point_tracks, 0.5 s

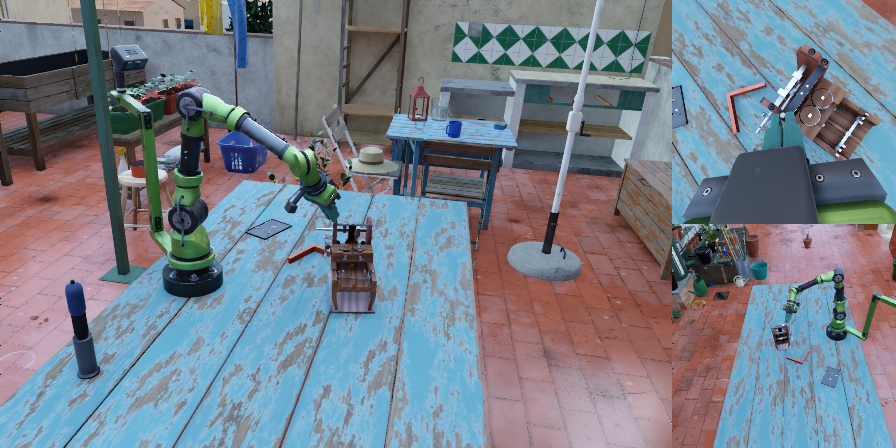R -10 -26 1511, 34 57 75, 74 34 -59, 6. Camera 811, 4 -92 -40
0: (315.6, 186.8, 1.421)
1: (327.9, 212.2, 1.519)
2: (334.7, 215.2, 1.503)

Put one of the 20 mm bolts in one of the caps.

0: (316.9, 187.6, 1.420)
1: (329.0, 213.1, 1.517)
2: (334.3, 215.5, 1.506)
